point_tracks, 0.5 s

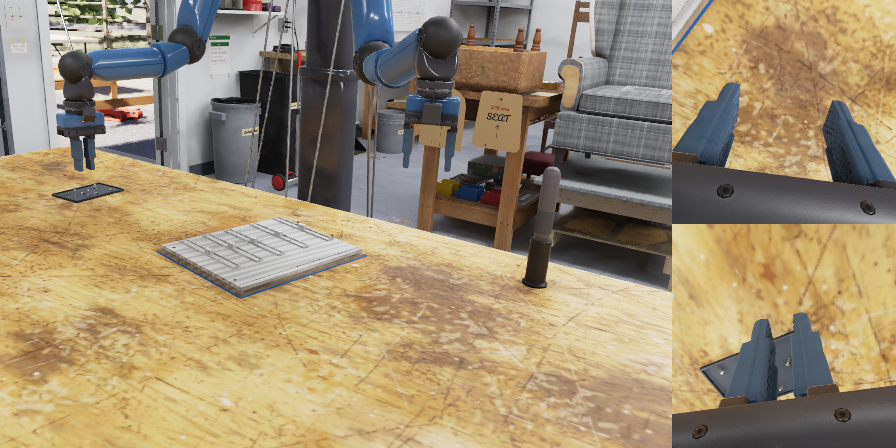R -593 -139 1501, -4 95 31, -71 19 -68, 17. L 170 -115 1190, -5 95 32, 98 10 -14, 66. Base. Camera 1244, 5 -95 -32
0: (79.2, 112.9, 1.464)
1: (91.0, 163.0, 1.514)
2: (75.8, 165.0, 1.489)
10: (432.6, 96.3, 1.152)
11: (449.2, 163.3, 1.184)
12: (403.1, 159.1, 1.196)
base: (0.000, 0.000, 0.000)

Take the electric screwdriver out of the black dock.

10: (499.6, 86.4, 1.130)
11: (511.8, 152.7, 1.179)
12: (469.6, 153.0, 1.157)
